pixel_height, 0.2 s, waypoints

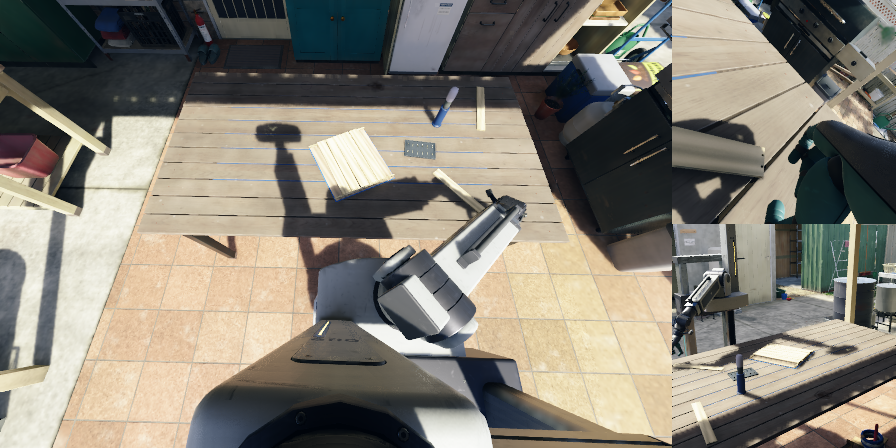R 640 851 339, -6 100 -1, 98 7 21, 25, tips 16 18 106, 17 79 105, 6 37 87, -9 32 78, -18 32 70. Base. Camera 884, 0 93 36, 100 0 0

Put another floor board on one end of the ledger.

R479205033521474507500t500500500i500500500m500499499r500500499l500500500 B500500500
